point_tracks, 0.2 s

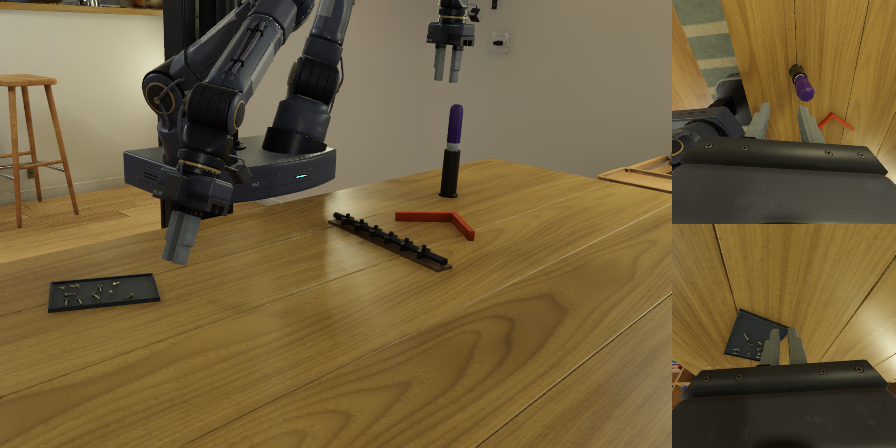R -236 45 952, -26 97 -3, 83 21 -52, 11. L 261 -350 1531, -6 95 30, 58 28 -76, 38. Base. Camera 397, 5 -95 -30
0: (196.3, 175.0, 0.955)
1: (167.5, 251.1, 0.960)
2: (182.3, 255.9, 0.944)
10: (450.9, 22.6, 1.495)
11: (454.0, 76.8, 1.509)
12: (436.4, 74.2, 1.554)
base: (0.000, 0.000, 0.000)

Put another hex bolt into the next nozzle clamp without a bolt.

0: (176.1, 185.8, 0.951)
1: (141.3, 261.1, 0.944)
2: (156.4, 266.1, 0.928)
